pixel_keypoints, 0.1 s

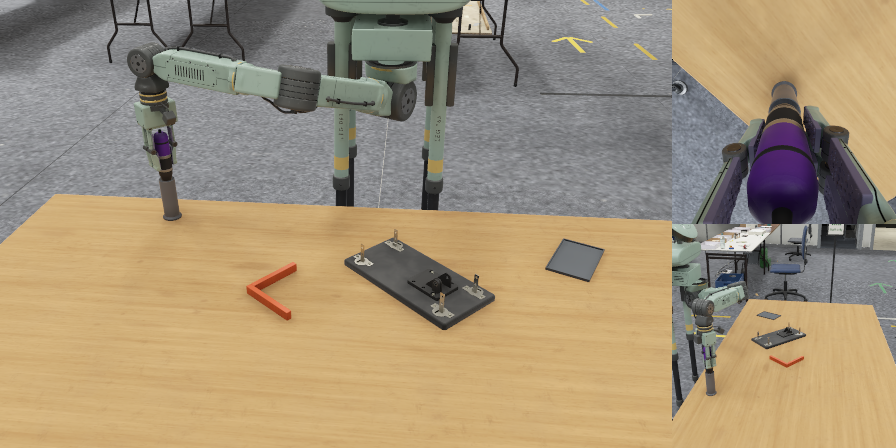R -428 -161 1551, 1 87 49, -77 32 -55, 36. Base. Camera 788, -1 -87 -50

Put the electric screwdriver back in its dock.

R321333500342395504313408497 B500500500
